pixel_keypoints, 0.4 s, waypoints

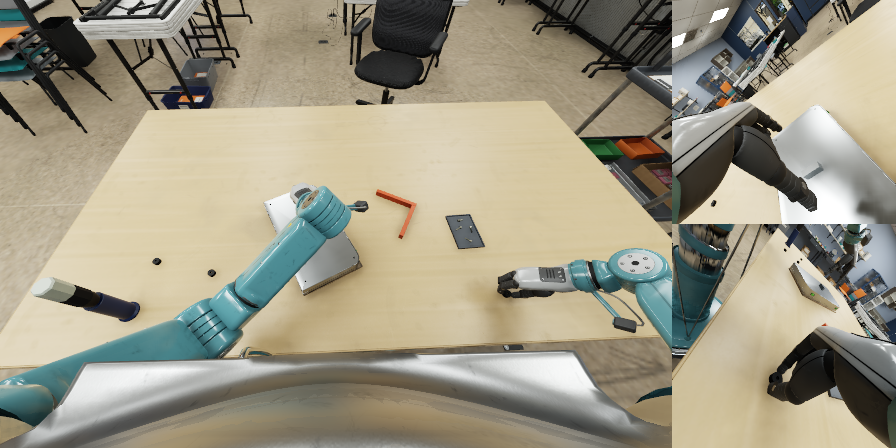R 437 173 592, -2 53 85, -95 -27 15, 8, tips 15 30 125, 15 62 125, 6 44 74. L -74 -28 604, -8 41 91, 52 79 -32, 71, tips 15 12 123, 15 -104 124, 6 -44 74. Base. Head -1 58. Camera 1368, 0 -53 -84

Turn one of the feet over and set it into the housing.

R706576504673602504666599502t500506498i501496499m500500495 L468444500478501502463464498t500499500i500498499m500500500 B500500500
